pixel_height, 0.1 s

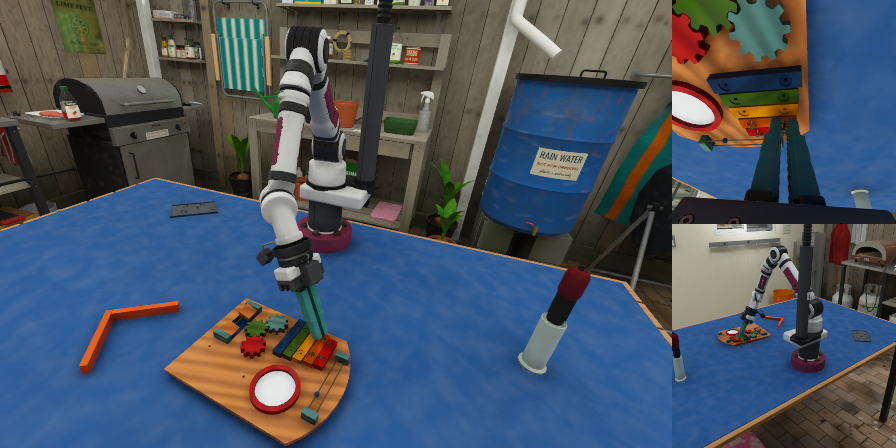R -2 438 421, 34 90 -29, 63 1 78, 6. Camera 485, 3 46 89, 100 -7 0

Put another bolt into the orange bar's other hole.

R318329047500500500494
